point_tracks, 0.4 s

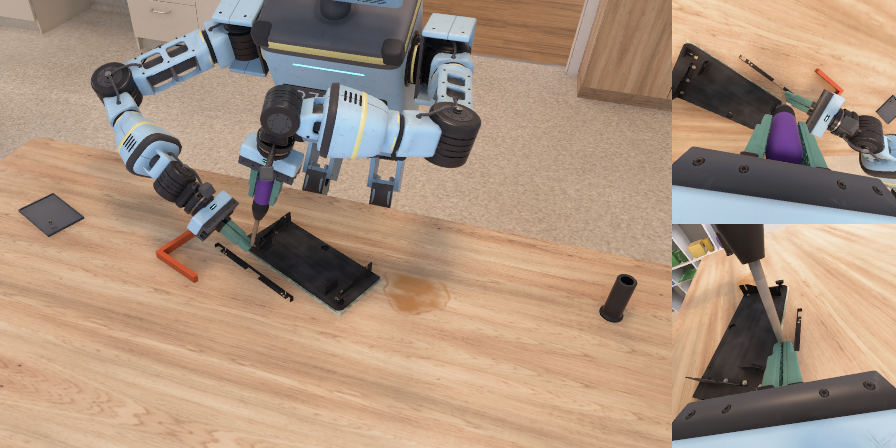R -198 45 1287, 75 66 5, -47 58 -67, 2. L -146 -60 1166, -25 66 71, -92 -39 5, 34. Base. Camera 942, 1 -76 -65
0: (204.3, 207.3, 1.281)
1: (248.3, 240.3, 1.294)
2: (242.7, 246.1, 1.280)
10: (272.5, 148.2, 1.081)
11: (250.0, 187.9, 1.167)
12: (274.7, 198.4, 1.165)
base: (0.000, 0.000, 0.000)

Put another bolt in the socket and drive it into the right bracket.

0: (204.4, 206.6, 1.280)
1: (248.3, 239.8, 1.291)
2: (243.2, 245.2, 1.278)
10: (271.9, 150.6, 1.085)
11: (251.7, 190.9, 1.171)
12: (272.3, 199.7, 1.169)
